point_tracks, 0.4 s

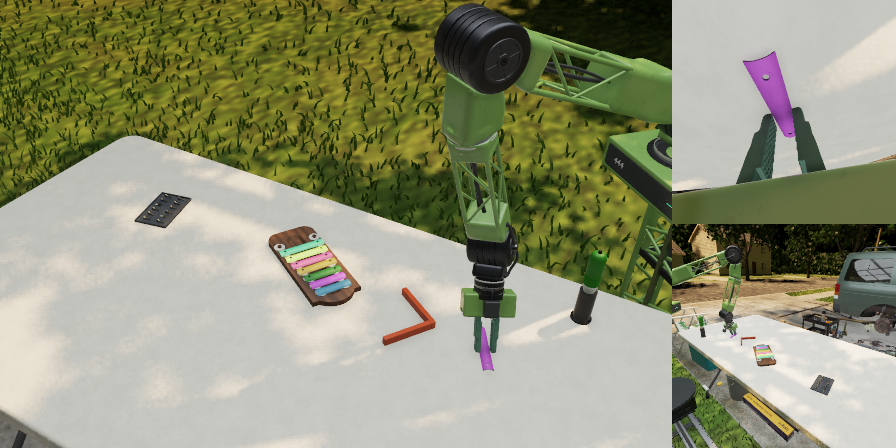R 326 281 1521, -2 98 19, 100 2 -1, 22. Base. Camera 1123, 1 -81 -59
0: (487.2, 298.6, 1.498)
1: (474.2, 351.0, 1.522)
2: (493.6, 351.4, 1.521)
base: (0.000, 0.000, 0.000)

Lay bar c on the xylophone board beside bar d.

0: (487.2, 296.6, 1.495)
1: (475.6, 349.2, 1.518)
2: (492.3, 349.6, 1.518)
